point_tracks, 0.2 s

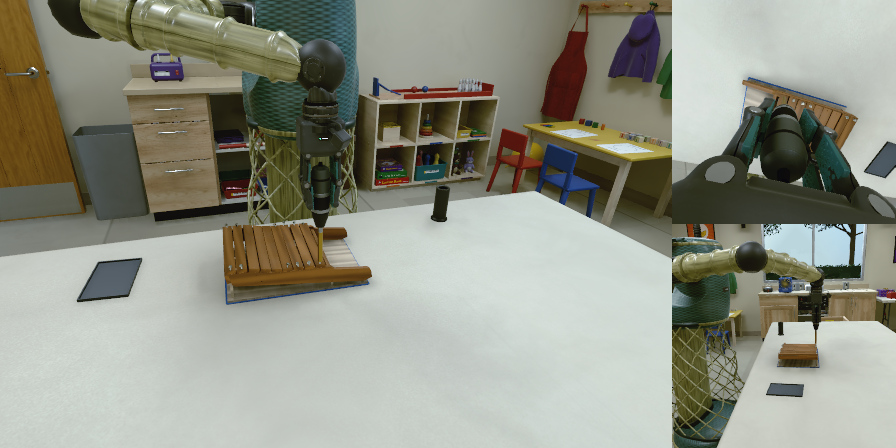R -30 -56 785, -2 90 44, -97 10 -24, 35. Base. Camera 517, 2 -89 -45
0: (319.4, 132.2, 0.731)
1: (333.2, 192.9, 0.791)
2: (305.3, 195.2, 0.778)
base: (0.000, 0.000, 0.000)

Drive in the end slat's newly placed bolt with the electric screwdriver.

0: (319.3, 133.4, 0.733)
1: (330.7, 194.1, 0.792)
2: (307.8, 196.0, 0.781)
